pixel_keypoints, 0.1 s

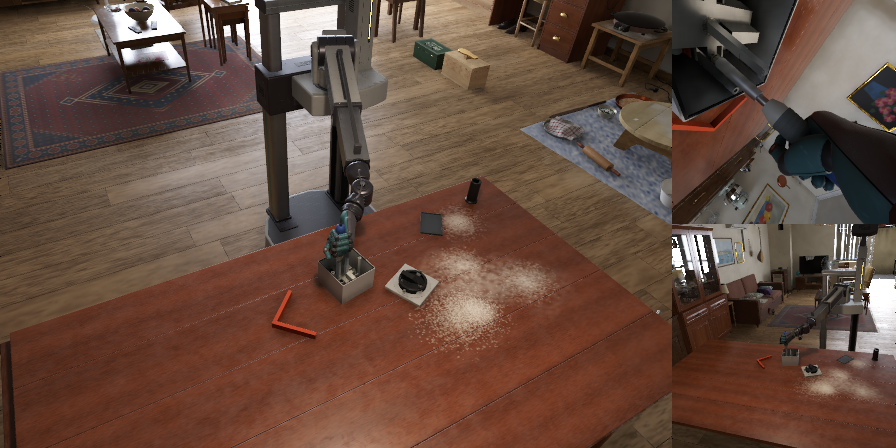R -41 75 1381, -87 39 -31, 50 72 -48, 0, tips 35 66 102, 19 34 78, 5 28 74, -8 26 68, -20 28 65. Base. Camera 1919, 3 -75 -66

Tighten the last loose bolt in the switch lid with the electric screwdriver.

R521513501483535501486543501t499503498i500499498m500500501r500500500l502501486
